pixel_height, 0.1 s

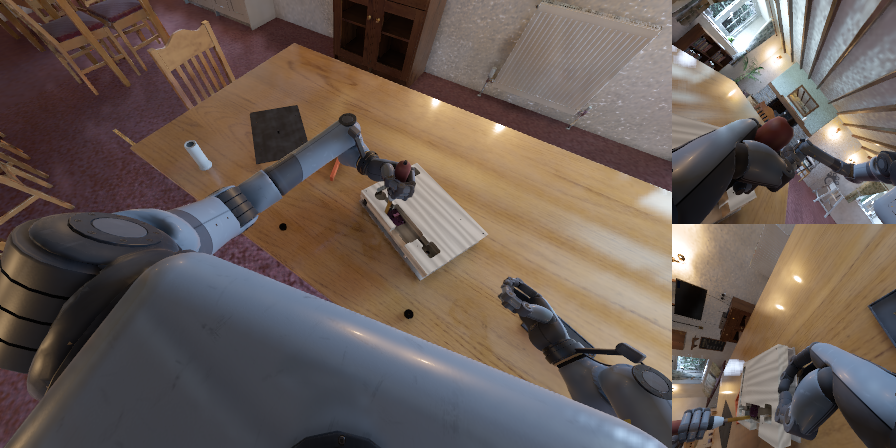R 378 527 122, -74 -1 67, 55 57 62, 0, tips 18 39 107, 24 50 109, 6 43 72, -13 41 64. L 155 432 290, 7 -4 -100, -100 2 -7, 0, tips 38 -59 105, 24 -37 71, 6 -35 70, -12 -32 65. Base. Head 21 62. Camera 648, 0 88 47, 100 0 0

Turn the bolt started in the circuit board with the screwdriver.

R500283121t500500500i500500500m500500499r500500500 L403198216502500499500t498495497i500493485m501490488r499489486
